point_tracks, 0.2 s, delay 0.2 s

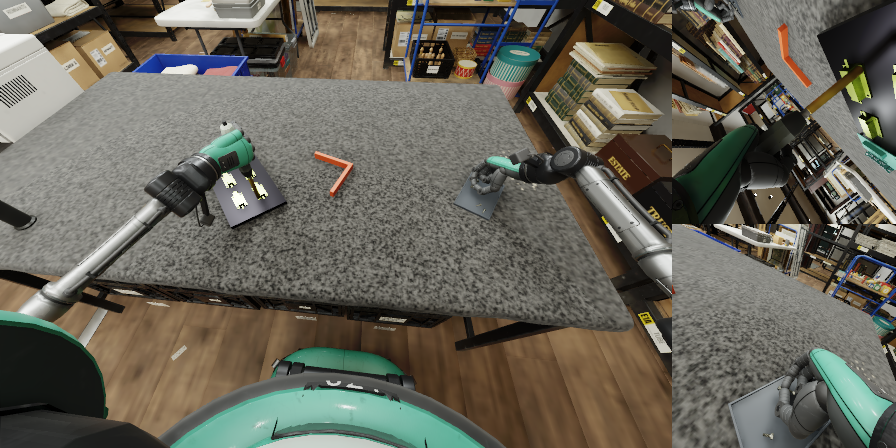R 385 -100 653, -30 54 79, -4 -83 56, 0, tips 18 40 106, 19 54 107, 7 45 64, -10 42 58, -21 41 52. L -241 -206 546, -34 -73 59, -94 22 -27, 0, tips 34 -64 103, 20 -39 66, 5 -38 66, -9 -34 62, -22 -32 59. Base. Camera 510, -2 -56 -83
0: (509.9, 154.7, 0.559)
1: (473.2, 190.3, 0.648)
2: (470.7, 185.0, 0.659)
3: (0.018, 0.040, 0.106)
4: (0.019, 0.054, 0.107)
5: (0.007, 0.045, 0.064)
6: (-0.010, 0.042, 0.058)
7: (-0.021, 0.041, 0.052)
10: (237.2, 165.4, 0.475)
11: (228.1, 135.9, 0.543)
12: (237.1, 134.9, 0.548)
13: (0.034, -0.064, 0.103)
14: (0.020, -0.039, 0.066)
15: (0.005, -0.038, 0.066)
16: (-0.009, -0.034, 0.062)
17: (-0.022, -0.032, 0.059)
base: (0.000, 0.000, 0.000)

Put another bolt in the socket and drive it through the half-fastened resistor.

0: (511.0, 153.1, 0.554)
1: (473.4, 189.0, 0.643)
2: (470.7, 183.6, 0.654)
3: (0.019, 0.044, 0.104)
4: (0.020, 0.050, 0.105)
5: (0.007, 0.045, 0.063)
6: (-0.010, 0.043, 0.057)
7: (-0.021, 0.042, 0.051)
10: (238.3, 167.3, 0.479)
11: (228.8, 137.3, 0.546)
12: (237.7, 136.3, 0.552)
13: (0.034, -0.065, 0.102)
14: (0.021, -0.047, 0.058)
15: (0.006, -0.045, 0.059)
16: (-0.010, -0.041, 0.054)
17: (-0.023, -0.042, 0.047)
